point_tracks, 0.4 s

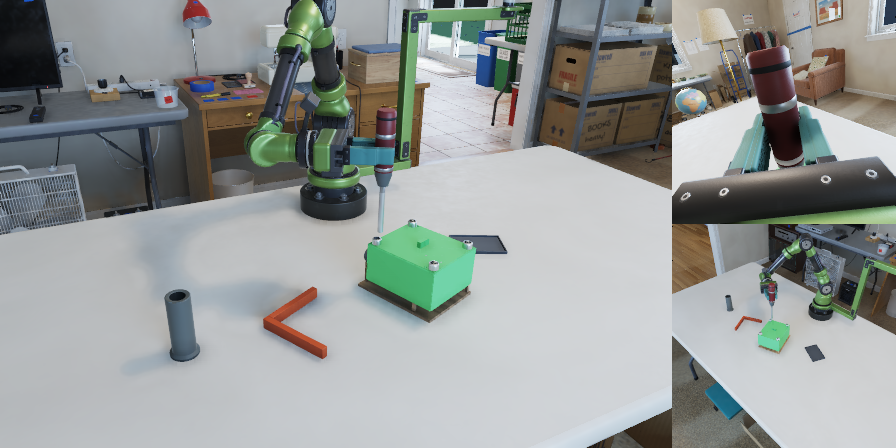R 89 -124 947, 99 6 -12, -13 44 -89, 34. Camera 581, 1 -90 -44
0: (317.6, 148.0, 0.961)
1: (387.3, 146.1, 0.971)
2: (385.8, 156.1, 0.923)

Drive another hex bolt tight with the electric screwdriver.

0: (345.8, 136.5, 0.999)
1: (412.4, 138.0, 0.995)
2: (412.5, 141.5, 0.978)
